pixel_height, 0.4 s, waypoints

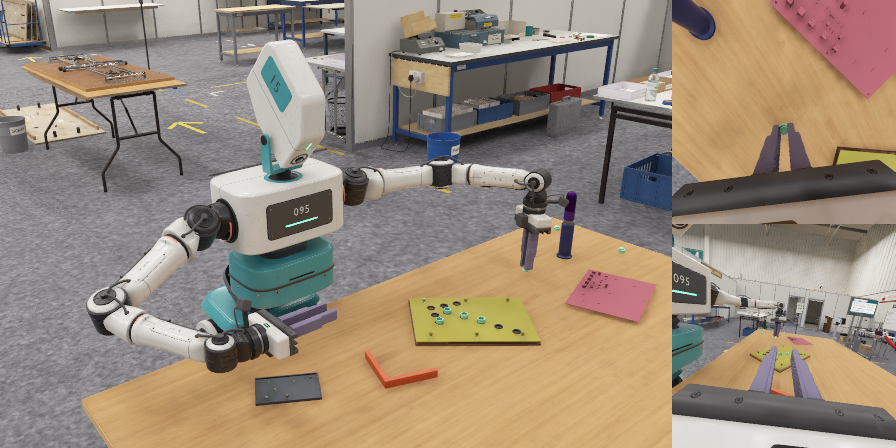R -35 733 1268, 79 0 61, 61 0 -79, 26. L 551 874 1777, -4 100 -4, 23 -2 -97, 14. Base. Camera 925, -1 38 92, 100 2 0

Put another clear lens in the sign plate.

R332308192500500500503 L507266076484493524487 B500500500
